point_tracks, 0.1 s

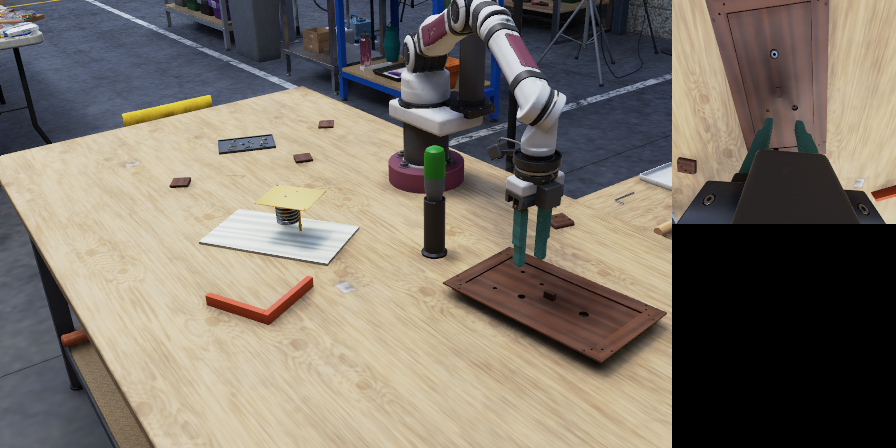R 307 48 1153, 6 88 46, -88 26 -39, 32. Camera 667, -6 -89 -45
0: (534.0, 184.6, 1.097)
1: (541.4, 249.0, 1.163)
2: (515.7, 258.1, 1.143)

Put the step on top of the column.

0: (556.6, 195.5, 1.084)
1: (560.7, 259.3, 1.153)
2: (539.9, 271.0, 1.125)
